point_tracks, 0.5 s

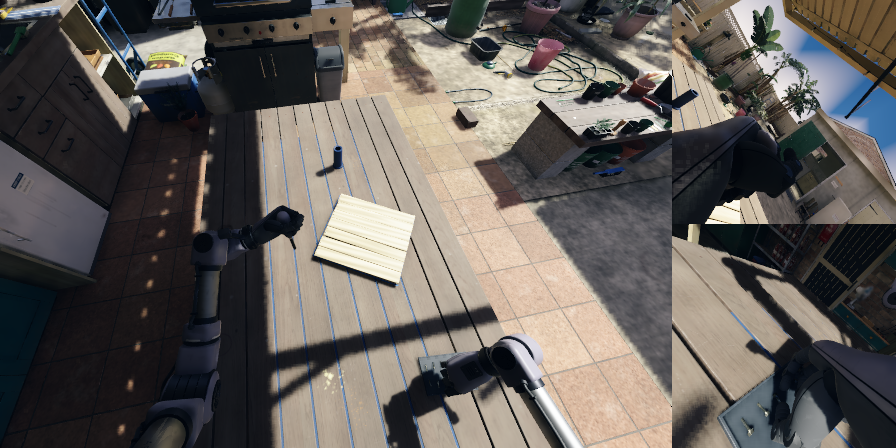R 336 444 692, -1 50 87, -89 39 -23, 5, tips 15 32 108, 22 61 110, 5 44 74, -11 40 66, -27 38 59. L -75 7 597, 93 23 -28, -34 85 -40, 0, tips 36 -60 104, 21 -35 71, 5 -34 70, -10 -31 65, -26 -32 58. Base. Head 0 60. Camera 1590, 0 -50 -87
0: (472.7, 380.1, 0.588)
1: (455.2, 375.0, 0.694)
2: (448.3, 379.8, 0.689)
3: (0.015, 0.032, 0.108)
4: (0.022, 0.061, 0.110)
5: (0.005, 0.044, 0.074)
6: (-0.011, 0.040, 0.066)
7: (-0.027, 0.038, 0.059)
10: (264.0, 215.0, 0.631)
11: (303.3, 229.3, 0.593)
12: (306.4, 222.4, 0.601)
13: (0.036, -0.060, 0.104)
14: (0.021, -0.035, 0.071)
15: (0.005, -0.034, 0.070)
16: (-0.010, -0.031, 0.065)
17: (-0.026, -0.032, 0.058)
base: (0.000, 0.000, 0.000)
head: (-0.002, 1.048)

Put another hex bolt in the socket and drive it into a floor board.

0: (471.6, 379.9, 0.593)
1: (454.3, 374.9, 0.699)
2: (447.6, 379.6, 0.694)
3: (0.015, 0.032, 0.109)
5: (0.005, 0.044, 0.073)
10: (263.9, 214.7, 0.630)
11: (303.3, 229.1, 0.593)
12: (306.4, 222.3, 0.601)
13: (0.035, -0.064, 0.103)
14: (0.022, -0.044, 0.056)
15: (0.006, -0.042, 0.057)
16: (-0.011, -0.044, 0.056)
17: (-0.028, -0.041, 0.047)
